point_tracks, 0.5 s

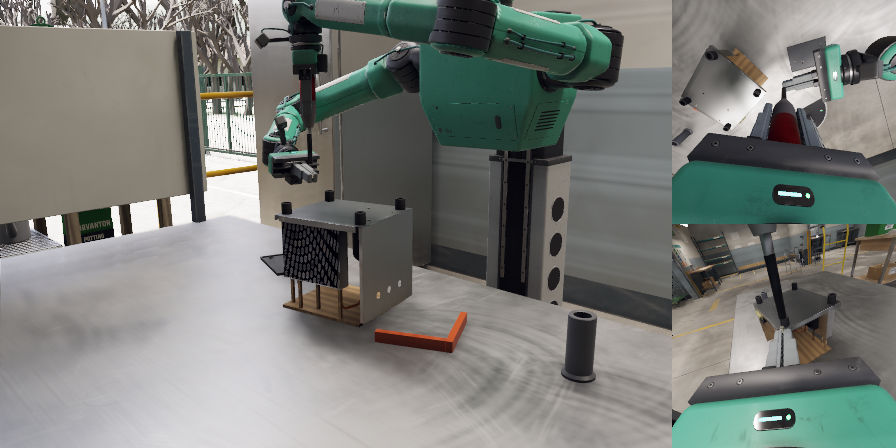R -56 -104 1333, 44 38 -81, -89 13 -43, 2. L -60 -244 1289, 3 97 24, 4 -24 97, 34. Camera 438, -3 -97 -24
0: (289.0, 160.0, 1.431)
1: (314.2, 175.4, 1.338)
2: (305.3, 176.3, 1.329)
10: (304.9, 50.2, 1.260)
11: (308.2, 108.0, 1.315)
12: (306.0, 109.4, 1.263)

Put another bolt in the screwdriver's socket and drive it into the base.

0: (289.0, 160.0, 1.431)
1: (313.9, 175.4, 1.338)
2: (305.6, 176.3, 1.329)
10: (306.6, 57.8, 1.263)
11: (308.5, 115.3, 1.313)
12: (309.0, 116.6, 1.270)
